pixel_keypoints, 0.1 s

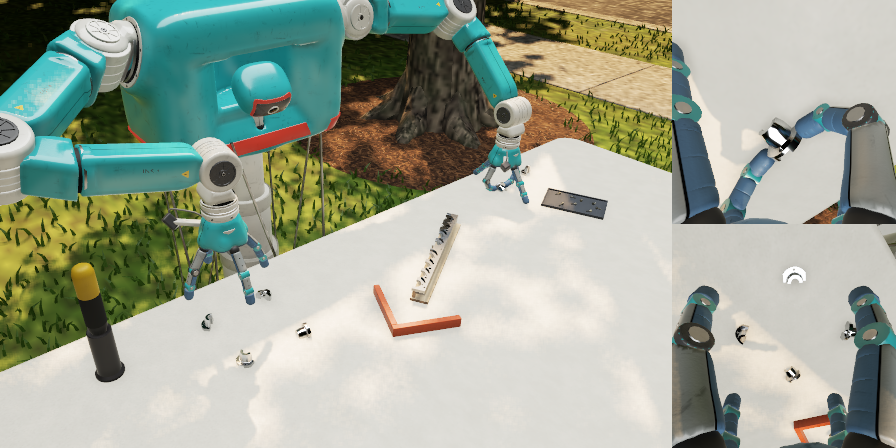R -186 91 997, 0 85 53, 78 -32 53, 126, tips 0 -73 123, 72 0 123, 0 72 123, -72 0 123. L 435 -94 1544, 0 85 53, -86 26 -43, 28, tips 0 21 111, 92 0 112, 0 -20 111, -93 0 112. Base. Camera 734, 0 -85 -53

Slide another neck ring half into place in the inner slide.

R385489500353602500428555500 L669379497658443499667439495t500498499i499500501m500503499r501500501
